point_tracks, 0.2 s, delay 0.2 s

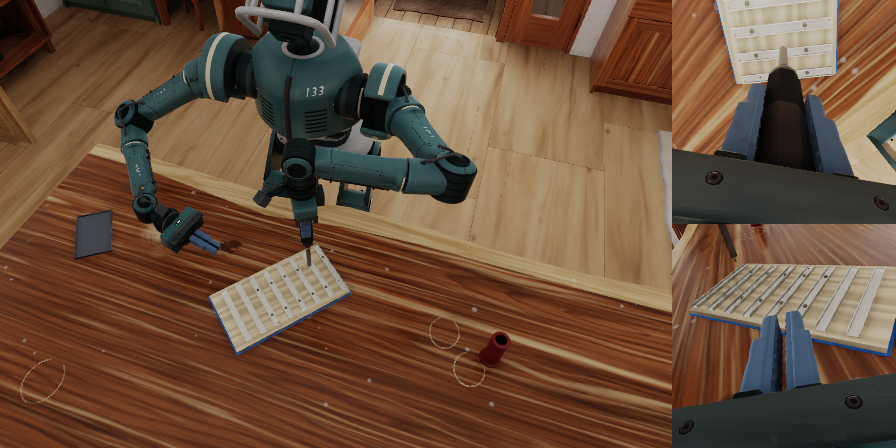R -307 59 1201, 87 47 -15, -47 70 -54, 5. L -70 5 1064, 0 61 79, -20 -77 60, 28. Base. Camera 1072, -1 -61 -80
0: (173.9, 223.9, 1.220)
1: (216.0, 242.9, 1.208)
2: (209.9, 250.1, 1.195)
10: (300.5, 189.0, 0.969)
11: (301.9, 216.8, 1.078)
12: (305.4, 233.7, 1.049)
base: (0.000, 0.000, 0.000)

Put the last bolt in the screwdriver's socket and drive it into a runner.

0: (173.9, 224.0, 1.220)
1: (216.3, 242.5, 1.209)
2: (209.6, 250.4, 1.194)
10: (335.8, 200.2, 0.981)
11: (335.0, 231.4, 1.082)
12: (336.8, 238.4, 1.070)
